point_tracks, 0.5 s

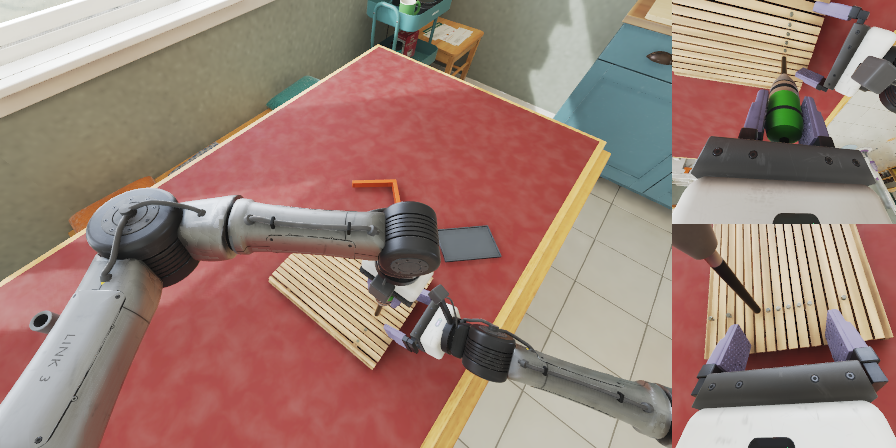R 149 193 630, -66 -17 73, 63 -66 42, 94. L 91 113 510, 0 54 84, 78 53 -34, 37. Base. Head 0 58. Camera 683, 0 -54 -84
0: (457.2, 337.0, 0.543)
1: (389.2, 333.3, 0.606)
2: (417.0, 292.0, 0.654)
10: (399.5, 257.3, 0.409)
11: (400.6, 297.6, 0.500)
12: (373.2, 277.8, 0.520)
base: (0.000, 0.000, 0.000)
head: (-0.004, 1.006)

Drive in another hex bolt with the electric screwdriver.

0: (456.9, 337.4, 0.543)
1: (389.0, 333.7, 0.607)
2: (416.8, 292.4, 0.654)
10: (399.1, 258.7, 0.412)
11: (397.8, 296.7, 0.505)
12: (375.1, 280.2, 0.521)
head: (-0.007, 1.006)
